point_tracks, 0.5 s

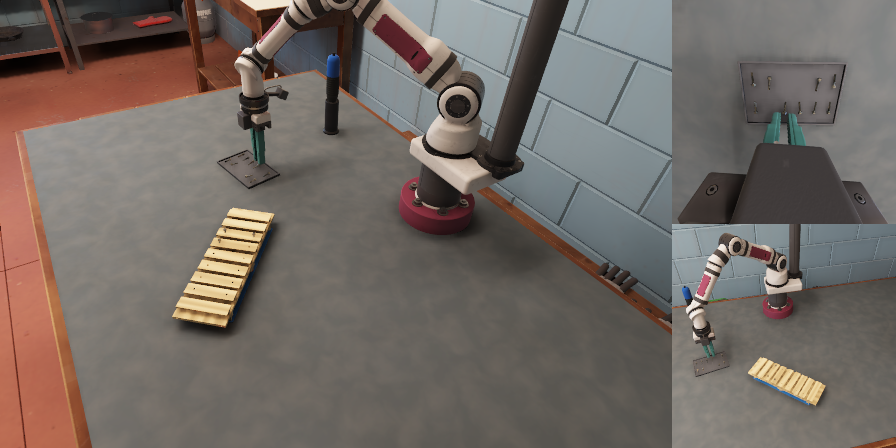R -198 -171 1182, -4 75 66, -60 -54 58, 10. Camera 685, 4 -75 -66
0: (254.6, 114.2, 1.103)
1: (261.3, 159.1, 1.173)
2: (255.4, 153.8, 1.191)

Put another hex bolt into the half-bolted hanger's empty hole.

0: (254.4, 116.7, 1.107)
1: (261.1, 161.3, 1.177)
2: (255.2, 155.9, 1.195)
